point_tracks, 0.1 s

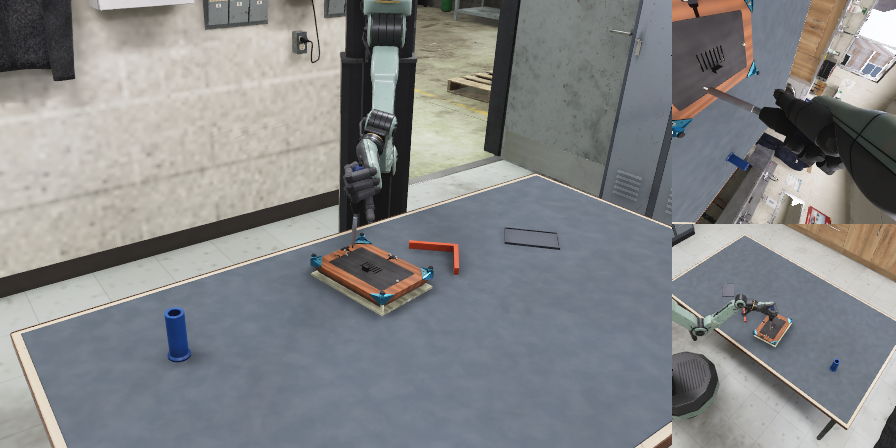R -1 -62 1501, -81 51 -29, 55 48 -69, 0, tips 81 114 94, 28 40 88, 7 36 72, -16 37 60. Base. Camera 836, 1 -90 -44
0: (375.2, 171.5, 1.536)
1: (332.2, 194.6, 1.508)
2: (336.9, 198.4, 1.494)
3: (0.081, 0.114, 0.094)
4: (0.028, 0.040, 0.088)
5: (0.007, 0.036, 0.072)
6: (-0.016, 0.037, 0.060)
base: (0.000, 0.000, 0.000)

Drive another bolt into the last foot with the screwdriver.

0: (365.6, 169.5, 1.540)
1: (326.9, 196.3, 1.500)
2: (332.6, 199.7, 1.488)
3: (0.079, 0.115, 0.096)
4: (0.028, 0.041, 0.080)
5: (0.007, 0.041, 0.069)
6: (-0.016, 0.039, 0.058)
